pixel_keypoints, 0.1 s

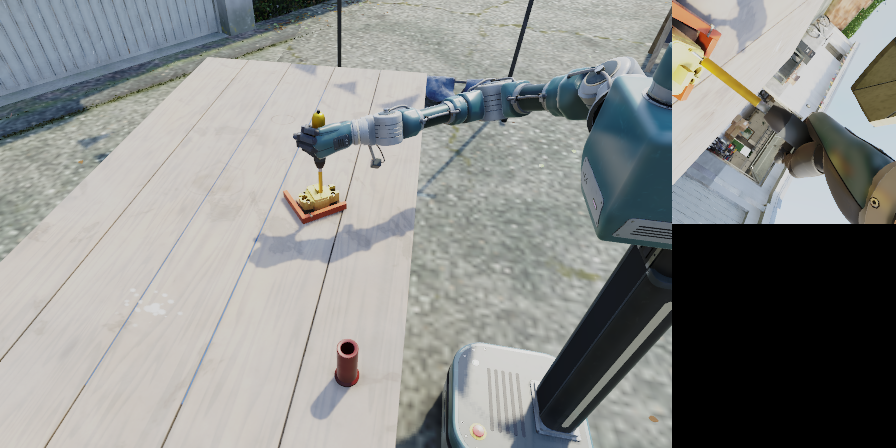R -95 -212 1058, -84 -32 43, -53 65 -55, 0, tips 10 51 119, 19 38 118, 6 39 72, -10 40 71, -22 38 68. Base. Camera 1538, -1 -73 -69

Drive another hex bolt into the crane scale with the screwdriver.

R502389500464367503458376499t509522489i502489492m501500496r500500496l501501491 B500500500
